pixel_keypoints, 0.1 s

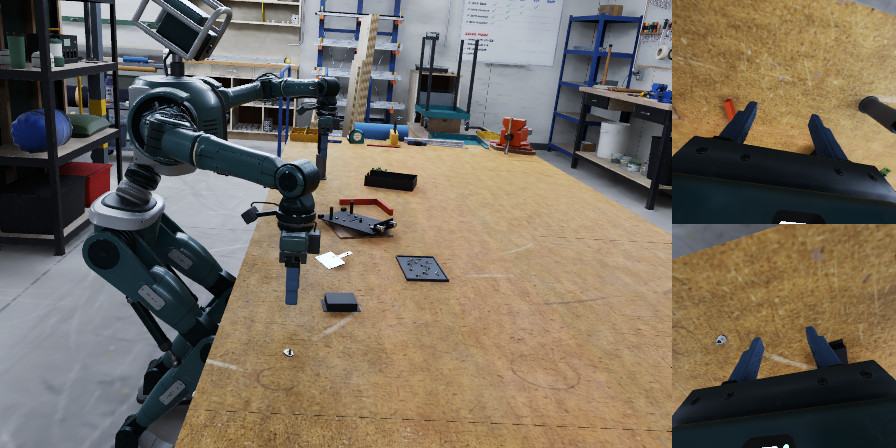R -79 120 1104, -6 95 30, -1 -30 95, 60. L -40 -236 1989, -6 95 29, -1 -29 96, 72. Base. Camera 511, 6 -95 -30

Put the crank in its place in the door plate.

R459505500455611500457585500 L489337500487388500487395500 B500476500
